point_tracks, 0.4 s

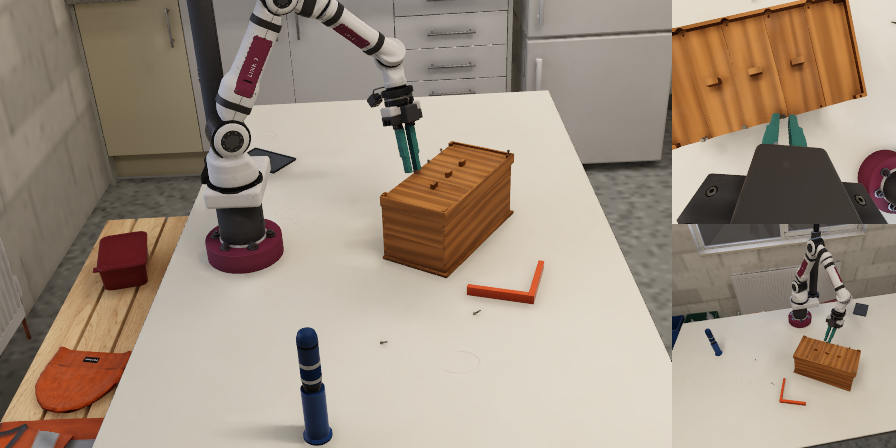R 166 -126 1850, 21 95 21, -83 29 -48, 12. Camera 975, -8 -87 -49
0: (400.2, 111.1, 1.824)
1: (416.9, 163.2, 1.857)
2: (405.3, 167.1, 1.842)

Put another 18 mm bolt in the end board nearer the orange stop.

0: (400.0, 107.6, 1.820)
1: (416.8, 159.9, 1.854)
2: (405.2, 163.8, 1.838)
